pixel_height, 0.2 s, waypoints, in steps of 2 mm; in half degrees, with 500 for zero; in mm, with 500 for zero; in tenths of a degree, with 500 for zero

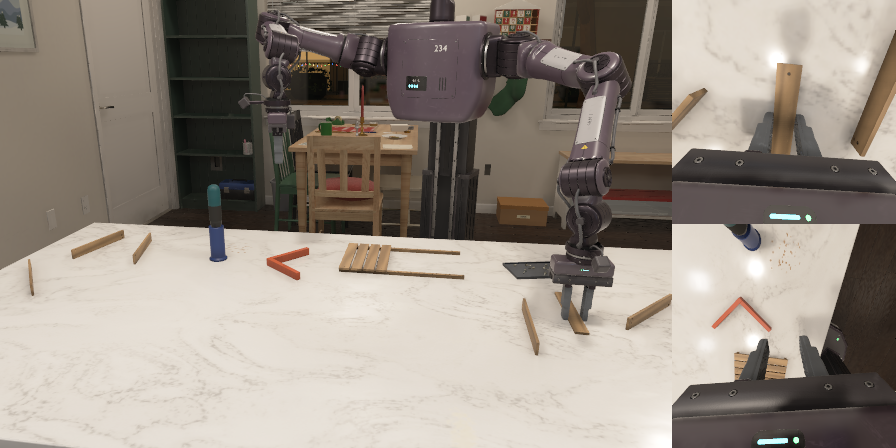R -154 251 1406, 0 100 0, -7 0 100, 38. L 493 501 982, 0 100 0, -98 0 17, 26. Base. Camera 1273, 0 30 95, 100 0 0

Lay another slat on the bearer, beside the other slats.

R278156511 L574311388500500500495 B500500500
